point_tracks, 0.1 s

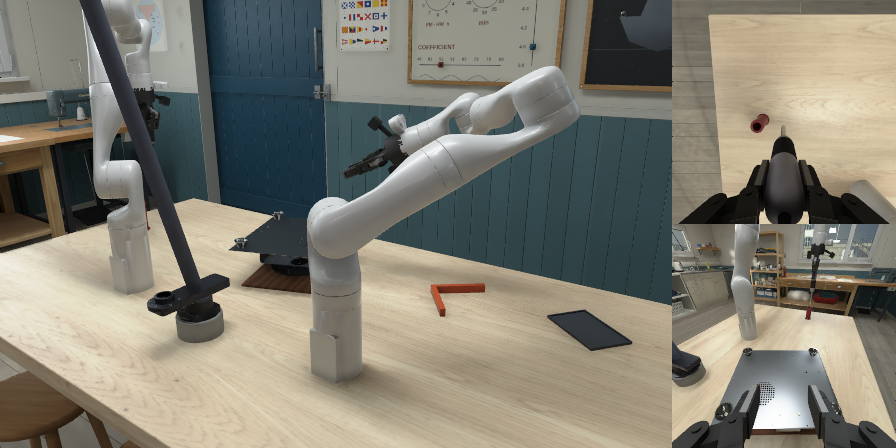R 46 -136 1400, -84 35 41, 30 -32 90, 50. L -596 -280 1770, 2 95 31, 79 17 -58, 31. Camera 599, -2 -95 -31
0: (396.4, 149.0, 1.351)
1: (349.7, 171.7, 1.368)
2: (357.3, 165.3, 1.431)
10: (141.0, 95.3, 1.733)
11: (150.9, 134.8, 1.756)
12: (141.3, 133.5, 1.785)

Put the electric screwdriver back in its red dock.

0: (396.5, 149.1, 1.351)
1: (349.8, 171.6, 1.368)
2: (357.4, 165.3, 1.431)
10: (130.4, 95.7, 1.754)
11: (139.3, 134.6, 1.781)
12: (131.8, 133.5, 1.804)
